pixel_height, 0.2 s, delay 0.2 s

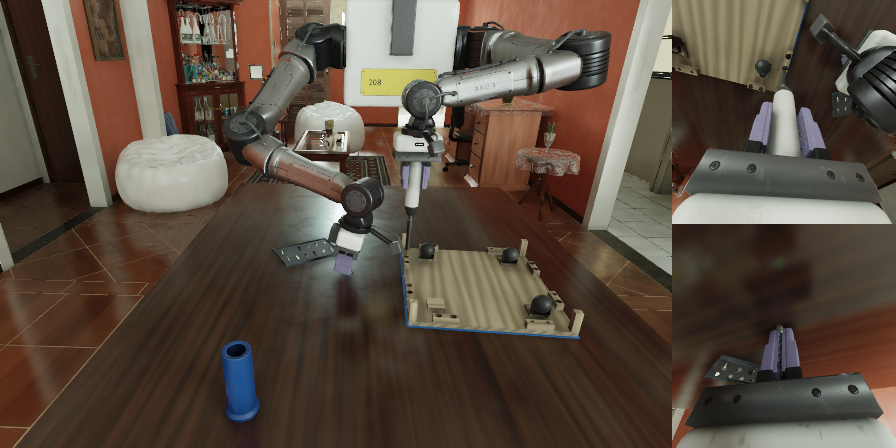R 20 446 812, -22 97 4, -20 0 -98, 2. L 171 259 857, -1 100 0, -100 -1 1, 30. Base. Camera 466, 0 39 92, 100 -1 0

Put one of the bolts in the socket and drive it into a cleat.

R343257042500500500499 L413180207500500500471 B500500500
